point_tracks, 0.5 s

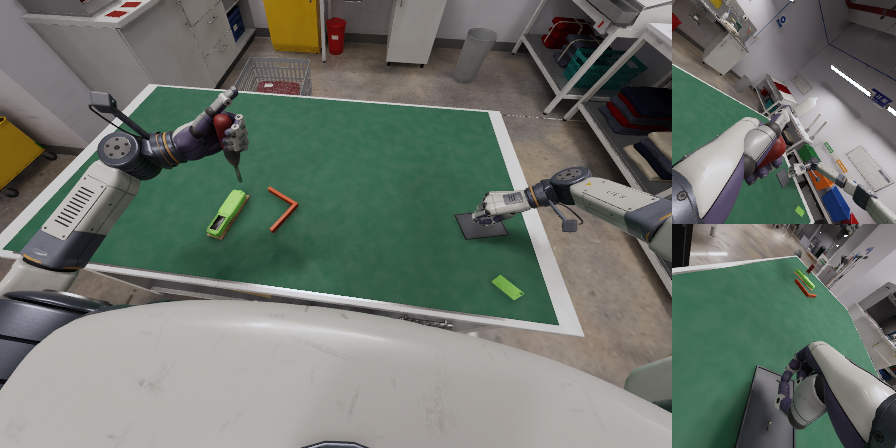R 456 -4 709, -8 46 88, -99 -14 -2, 0, tips 18 40 106, 19 53 108, 7 45 63, -10 43 56, -22 42 51. L -166 -169 429, 95 26 -16, -30 83 -48, 0, tips 64 -97 78, 21 -36 83, 5 -30 73, -11 -29 69, -29 -45 77. Base. Head 9 60. Camera 658, 0 -50 -87
0: (508.2, 200.9, 0.603)
1: (482.3, 222.1, 0.709)
2: (476.1, 221.2, 0.709)
3: (0.018, 0.040, 0.106)
4: (0.019, 0.053, 0.108)
5: (0.007, 0.045, 0.063)
6: (-0.010, 0.043, 0.056)
7: (-0.022, 0.042, 0.051)
10: (194.7, 122.9, 0.448)
11: (245.8, 138.2, 0.424)
12: (250.8, 131.5, 0.434)
13: (0.064, -0.097, 0.078)
14: (0.021, -0.036, 0.083)
15: (0.005, -0.030, 0.073)
16: (-0.011, -0.029, 0.069)
17: (-0.029, -0.045, 0.077)
base: (0.000, 0.000, 0.000)
head: (0.151, 1.047)

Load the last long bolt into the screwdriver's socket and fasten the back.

0: (505.1, 200.4, 0.554)
1: (476.5, 221.5, 0.663)
2: (470.5, 222.0, 0.660)
3: (0.018, 0.047, 0.102)
4: (0.020, 0.046, 0.103)
5: (0.007, 0.045, 0.062)
6: (-0.010, 0.043, 0.057)
7: (-0.021, 0.042, 0.051)
10: (194.3, 122.5, 0.447)
11: (245.6, 138.1, 0.424)
12: (250.7, 131.4, 0.433)
13: (0.064, -0.096, 0.080)
14: (0.021, -0.038, 0.074)
15: (0.005, -0.034, 0.067)
16: (-0.011, -0.031, 0.065)
17: (-0.029, -0.044, 0.075)
head: (0.148, 1.046)
